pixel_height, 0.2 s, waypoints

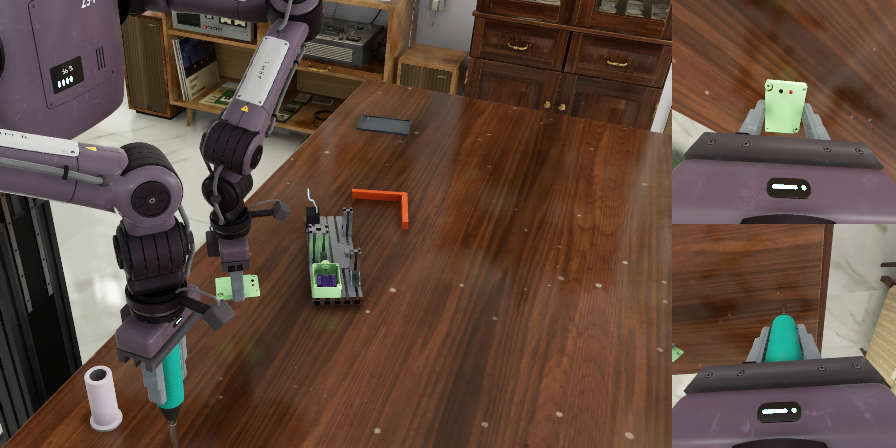R -184 660 643, 0 100 0, -36 0 -93, 36. L -143 791 1013, 4 100 4, 19 3 -98, 50. Base. Camera 873, 2 54 84, 100 -4 0

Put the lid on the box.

R166380213500500500490 L253274093501535502490 B500500500
